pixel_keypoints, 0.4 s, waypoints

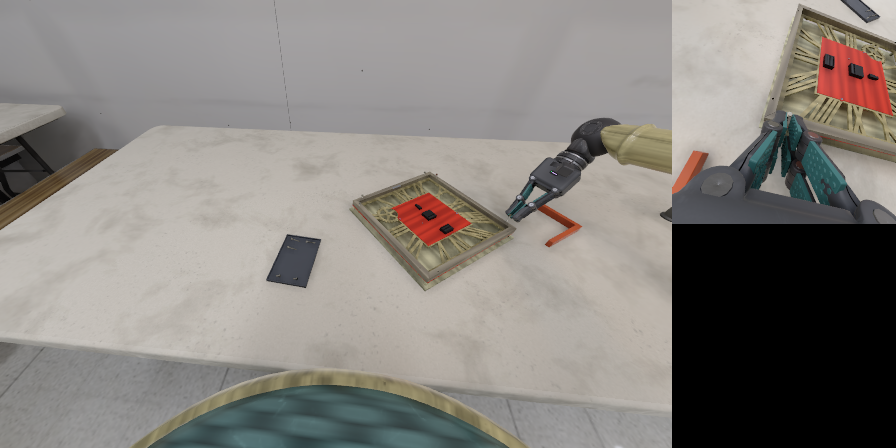R 479 -29 662, -57 75 34, -48 -63 61, 6. Base. Head 6 44. Camera 1263, 0 -71 -70

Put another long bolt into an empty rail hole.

R715426505679485508674479501 B500500500
